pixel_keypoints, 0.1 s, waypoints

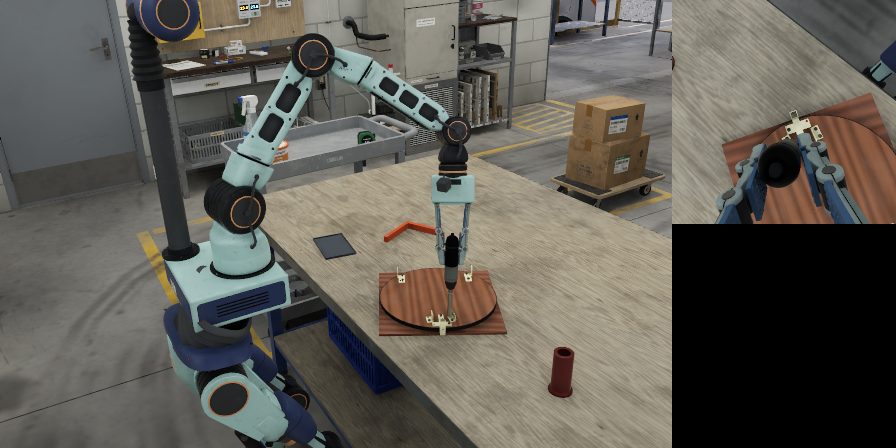R 265 71 1463, 1 99 12, -99 -1 15, 30. Base. Camera 1635, -6 -91 -41

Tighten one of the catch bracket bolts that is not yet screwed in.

R612467501621544502606544499 B500500500
